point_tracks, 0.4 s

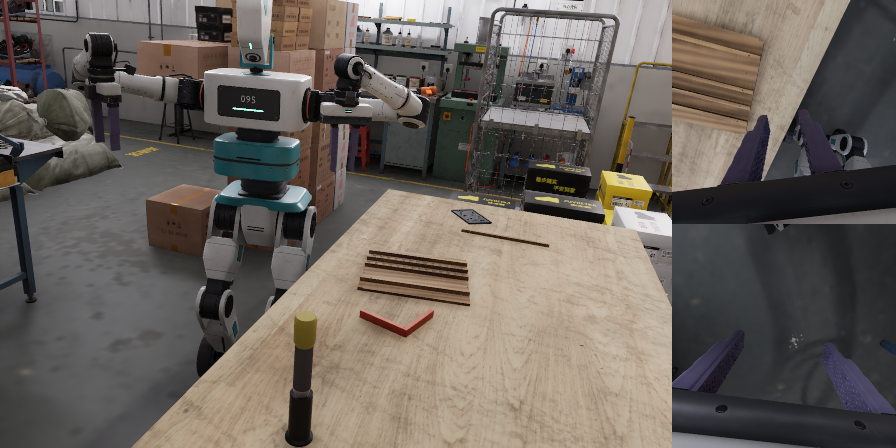R -639 -229 1558, -6 93 35, 67 30 -68, 100. L 16 -153 1490, -7 94 35, -97 1 -22, 38. Base. Camera 678, 7 -94 -35
0: (102.9, 97.5, 1.516)
1: (98.2, 136.8, 1.599)
2: (115.1, 145.4, 1.518)
10: (344.5, 121.0, 1.449)
11: (330.6, 165.7, 1.484)
12: (351.6, 166.0, 1.497)
base: (0.000, 0.000, 0.000)

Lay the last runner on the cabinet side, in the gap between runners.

0: (107.4, 99.1, 1.497)
1: (101.3, 138.8, 1.577)
2: (121.0, 147.5, 1.501)
10: (353.6, 120.7, 1.463)
11: (339.7, 165.0, 1.497)
12: (360.1, 165.0, 1.513)
base: (0.031, 0.003, 0.171)
